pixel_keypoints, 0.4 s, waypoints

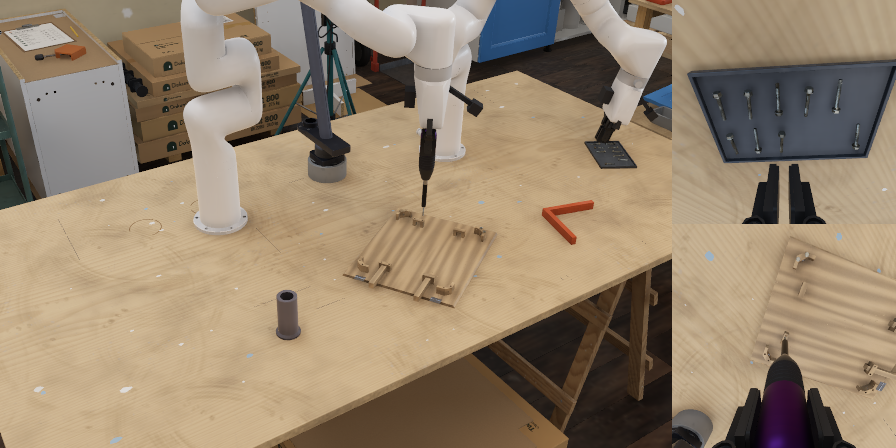R 198 -179 1680, 0 84 55, -12 55 -83, 35. L 716 -243 2082, -26 81 53, -3 54 -84, 7. Camera 983, 0 -84 -54

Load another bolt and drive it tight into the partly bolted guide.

R594302501590376492590382509 L783315506764378505761370508
